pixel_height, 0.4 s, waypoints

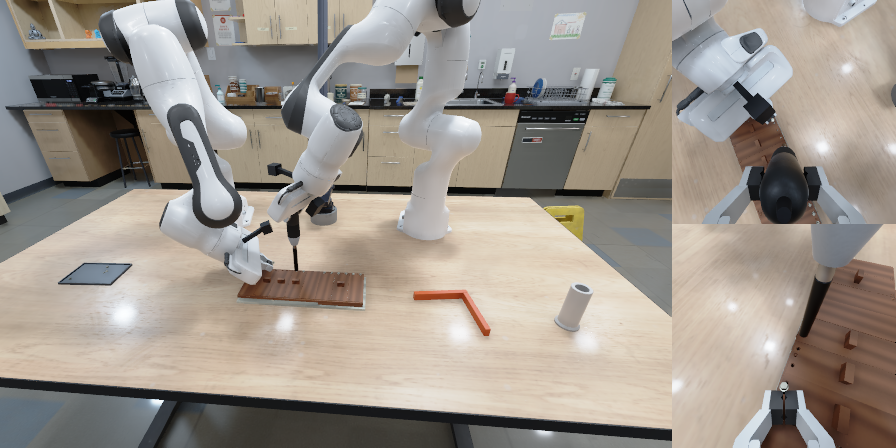R -191 491 709, 74 64 20, 26 0 -97, 2. L -111 333 703, -46 85 27, 50 0 87, 33. Camera 532, -1 46 89, 100 1 0

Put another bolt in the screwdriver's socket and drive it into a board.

R267265036500500500498 L292213196499500500468
